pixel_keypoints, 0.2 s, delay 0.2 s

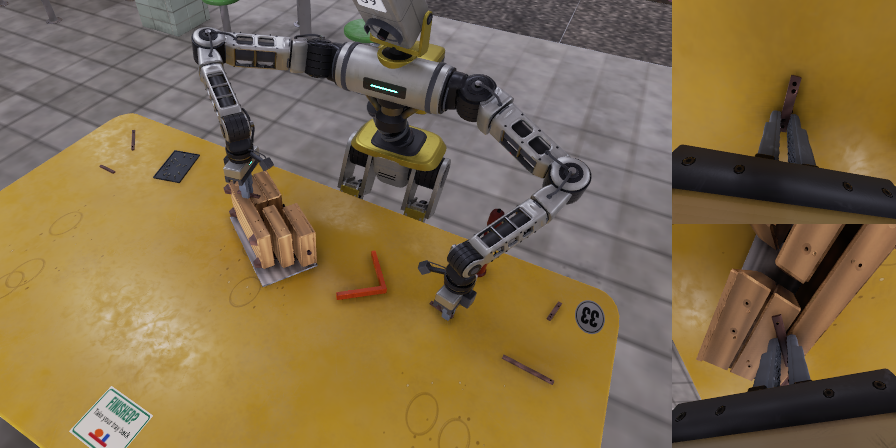R -242 -89 1259, -1 68 73, -32 69 -65, 10. L 283 222 1156, 0 69 73, 67 -54 51, 10. Base. Camera 1008, 0 -68 -73

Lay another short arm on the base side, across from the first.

R405399502414444506408459498 L621581485613619485610627490 B500500500
